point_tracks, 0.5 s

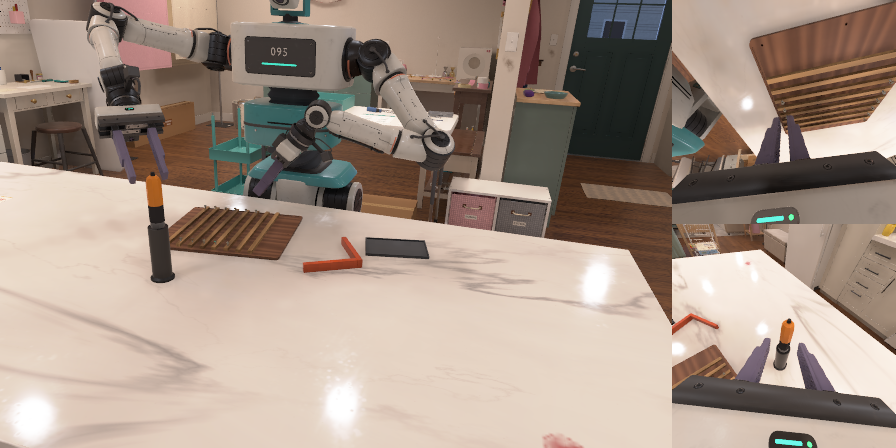R -375 -100 1003, 41 83 -39, -84 18 -51, 51. L -201 -94 1339, -61 68 41, -22 35 -91, 13. Base. Camera 495, 4 -93 -37
0: (131.8, 127.4, 1.049)
1: (165.0, 170.6, 1.021)
2: (128.5, 175.0, 0.985)
10: (285.2, 154.8, 1.290)
11: (257.3, 189.6, 1.324)
12: (261.6, 186.0, 1.354)
base: (0.000, 0.000, 0.000)

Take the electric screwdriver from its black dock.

0: (141.0, 156.5, 1.016)
1: (174.6, 202.5, 0.987)
2: (137.0, 207.9, 0.952)
10: (285.0, 154.8, 1.290)
11: (257.1, 189.7, 1.324)
12: (261.5, 186.1, 1.354)
